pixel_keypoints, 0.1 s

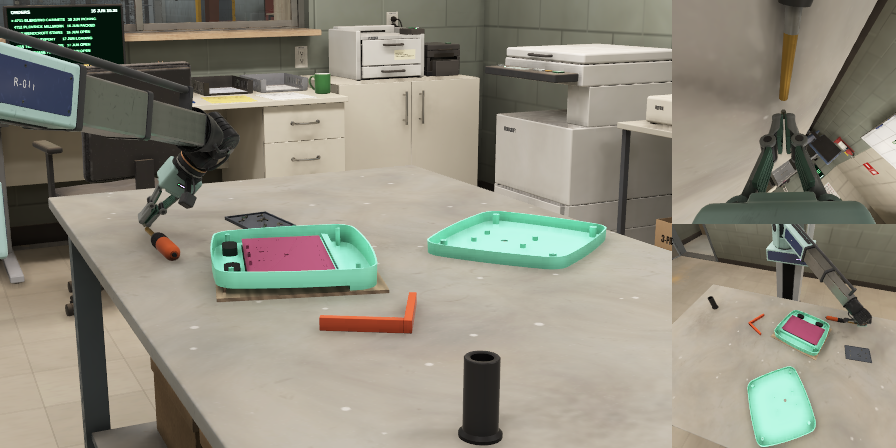R -381 -14 1967, -65 69 31, -72 -42 -56, 2. Base. Camera 473, -1 -97 -23

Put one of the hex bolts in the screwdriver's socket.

R347427500315493499308488500 B500500500
